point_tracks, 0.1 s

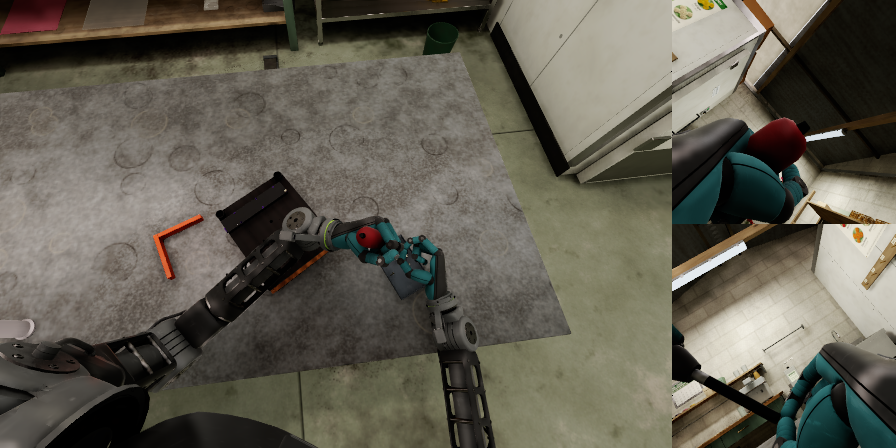R 146 50 639, -80 -51 31, 48 -86 -15, 0, tips 17 41 105, 19 54 107, 7 45 62, -10 43 56. L 100 72 457, 54 70 -47, -66 70 28, 0, tips 35 -62 103, 20 -36 71, 5 -35 70, -9 -31 64. Base. Camera 739, 0 -36 -93
0: (448.2, 275.0, 0.602)
1: (396.8, 249.0, 0.641)
2: (401.4, 241.5, 0.638)
3: (0.017, 0.041, 0.105)
4: (0.019, 0.054, 0.107)
5: (0.007, 0.045, 0.062)
6: (-0.010, 0.043, 0.056)
10: (354.4, 216.6, 0.514)
11: (392.1, 271.3, 0.460)
12: (400.9, 263.2, 0.454)
13: (0.035, -0.062, 0.103)
14: (0.020, -0.036, 0.071)
15: (0.005, -0.035, 0.070)
16: (-0.009, -0.031, 0.064)
base: (0.000, 0.000, 0.000)

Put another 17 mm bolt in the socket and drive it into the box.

0: (452.0, 267.2, 0.599)
1: (397.1, 249.2, 0.639)
2: (400.4, 241.1, 0.638)
3: (0.019, 0.045, 0.103)
4: (0.020, 0.048, 0.104)
6: (-0.010, 0.043, 0.055)
10: (355.4, 216.1, 0.514)
11: (392.9, 270.9, 0.460)
12: (401.8, 262.9, 0.454)
13: (0.035, -0.064, 0.103)
14: (0.021, -0.046, 0.056)
15: (0.005, -0.044, 0.058)
16: (-0.009, -0.041, 0.055)
